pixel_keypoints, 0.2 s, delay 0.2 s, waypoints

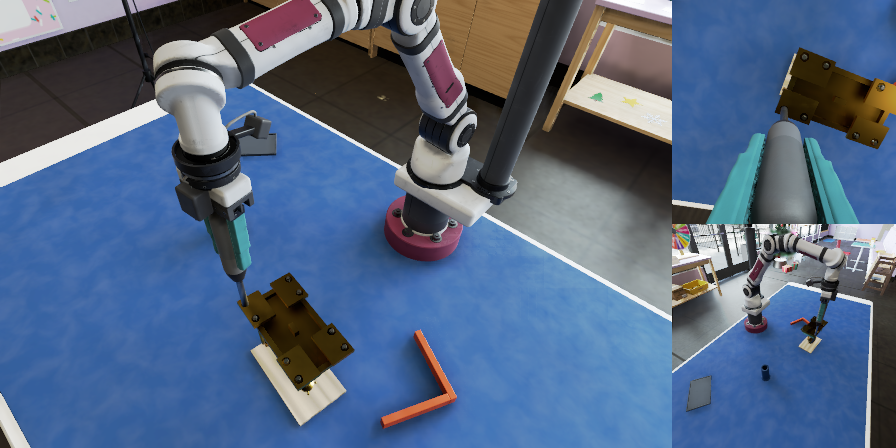R -139 38 569, -2 70 72, 79 45 -42, 33. Camera 724, 2 -69 -73

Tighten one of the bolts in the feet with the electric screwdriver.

R380443507385533502407556509
